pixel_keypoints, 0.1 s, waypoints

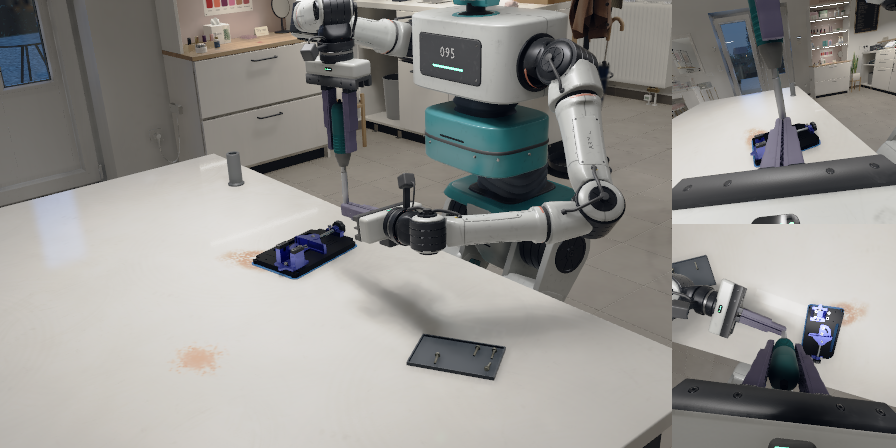R 12 -157 1447, 6 92 39, -73 -22 65, 35. L 26 -30 1492, -51 -18 84, 85 -25 47, 2. Base. Camera 703, -6 -92 -38

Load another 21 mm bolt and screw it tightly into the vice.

R501289500514382502497378498 L545492500518474502504480498 B500500500
